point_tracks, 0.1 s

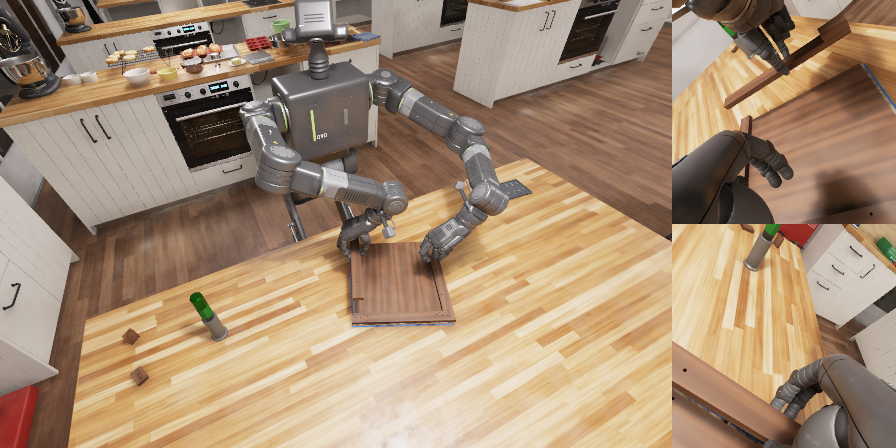R 57 86 975, 7 72 69, -100 4 5, 24, tips 15 26 124, 24 65 126, 6 66 125, -10 43 56, -22 42 51. L 295 88 951, 7 71 70, 96 -22 14, 45, tips 15 -17 124, 23 -77 125, 6 -77 125, -10 -40 66, -21 -39 60. Base. Camera 850, -7 -72 -69
0: (352.7, 223.1, 0.892)
1: (361.1, 251.3, 0.974)
2: (346.6, 251.9, 0.976)
3: (0.015, 0.026, 0.124)
4: (0.024, 0.065, 0.126)
5: (0.006, 0.066, 0.125)
6: (-0.010, 0.043, 0.056)
7: (-0.022, 0.042, 0.051)
10: (441.9, 224.0, 0.867)
11: (445.3, 250.4, 0.955)
12: (425.0, 255.6, 0.946)
13: (0.015, -0.017, 0.124)
14: (0.023, -0.077, 0.125)
15: (0.006, -0.077, 0.125)
16: (-0.010, -0.040, 0.066)
17: (-0.021, -0.039, 0.060)
base: (0.000, 0.000, 0.000)

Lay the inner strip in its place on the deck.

0: (352.4, 224.1, 0.896)
1: (358.5, 252.3, 0.978)
2: (348.9, 252.7, 0.979)
3: (0.017, 0.043, 0.120)
4: (0.023, 0.056, 0.123)
5: (0.006, 0.059, 0.123)
7: (-0.021, 0.041, 0.052)
10: (441.9, 224.0, 0.867)
11: (445.2, 250.4, 0.955)
12: (425.1, 255.6, 0.946)
15: (0.006, -0.076, 0.125)
17: (-0.021, -0.039, 0.059)
